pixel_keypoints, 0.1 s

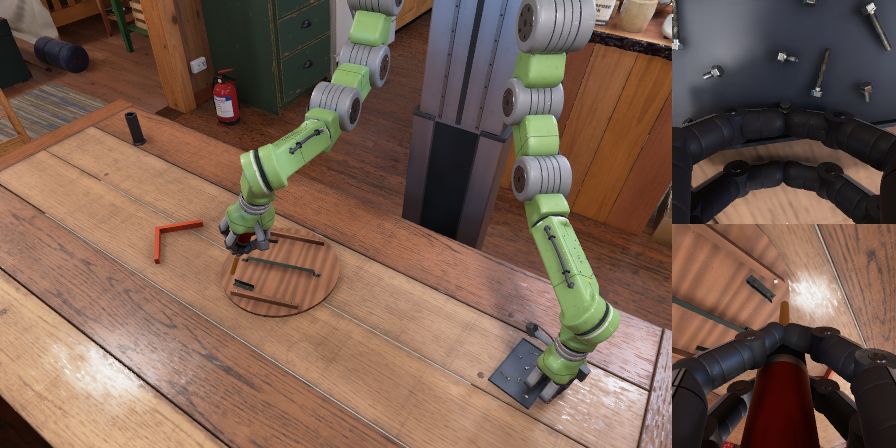R -203 40 1037, -31 53 79, -88 16 -45, 0, tips 19 -6 146, 18 6 145, -18 9 146, -18 -11 146. L 447 349 1022, 0 73 68, 83 -38 41, 0, tips 18 7 130, 18 -7 130, -18 -6 131, -18 6 131. Base. Camera 1710, 0 -74 -68

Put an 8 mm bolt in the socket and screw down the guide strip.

R415481499t499509496i500487494m500485493r500515493 L726697502t500498499i500503499m500503499r500497499 B500500500
